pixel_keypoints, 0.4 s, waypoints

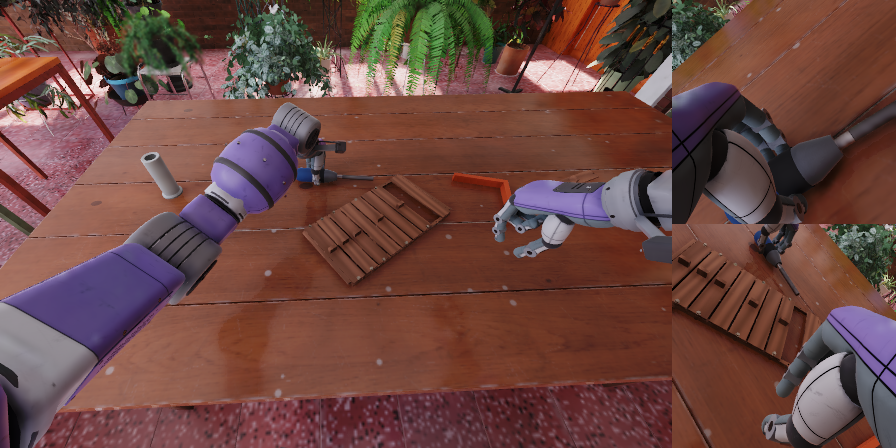R 276 29 417, 0 64 77, -53 -65 54, 9, tips 15 30 124, 15 64 125, 7 44 74, -10 40 66. L -47 -126 693, 0 64 77, -8 77 -64, 32, tips 16 -27 123, 21 -73 125, 4 -75 124, -12 -75 122. Base. Head 13 50. Camera 471, 0 -64 -77

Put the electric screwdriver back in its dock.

R723441500680534503666518497t500501500i500499500m500500500r500500500 L478365500480433508482420492t503467487i500522494m500511498r500507498 B500500500 E499500
